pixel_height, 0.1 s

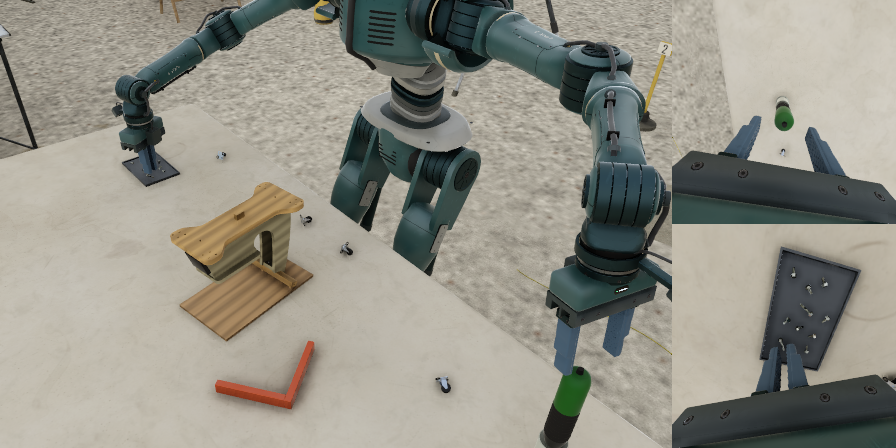R -476 766 1278, 0 100 0, 40 0 92, 10. L 297 529 459, 6 99 -13, -92 0 -38, 62. Base. Camera 800, 0 60 80, 100 0 0

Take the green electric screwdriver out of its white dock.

L587359261
